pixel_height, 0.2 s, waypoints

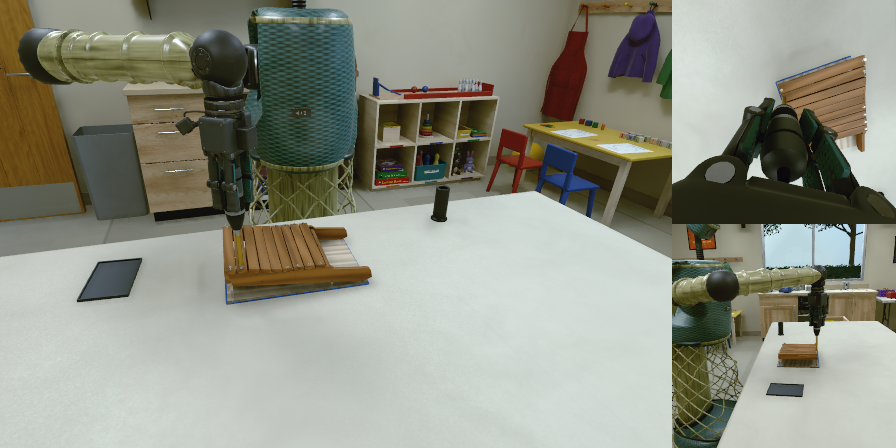R -182 288 686, 0 100 0, 35 0 94, 35. Base. Camera 517, 1 45 89, 100 -2 0

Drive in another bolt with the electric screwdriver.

R233194230500449500490 B500500500
